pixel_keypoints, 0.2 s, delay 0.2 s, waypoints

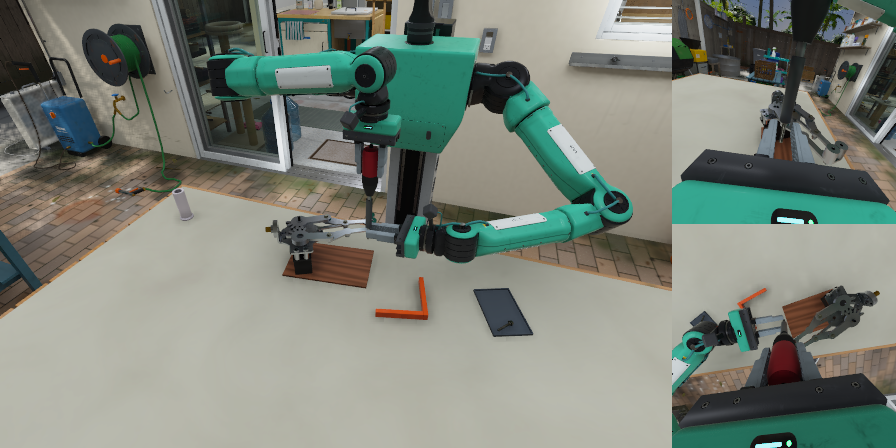R 76 -121 789, 3 79 61, -93 -20 31, 37. L 92 17 891, -91 -13 39, 39 -57 72, 21. Base. Camera 1510, -3 -79 -61

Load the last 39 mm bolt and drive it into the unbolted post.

R536335506537415512529413498 L601524480554512491549525488 B500500500
